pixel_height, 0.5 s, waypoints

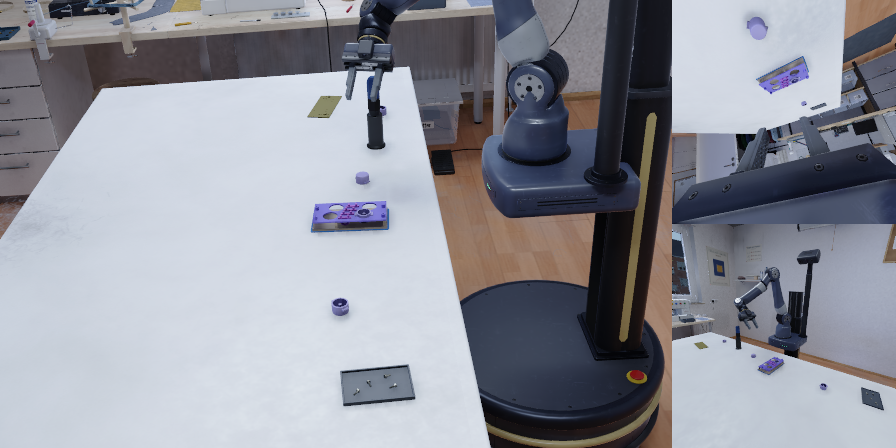R 5 685 1719, -23 60 -77, 96 1 -28, 46. Base. Camera 900, -4 51 86, 100 8 0

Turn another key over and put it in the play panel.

R365161045479547509500 B500500500
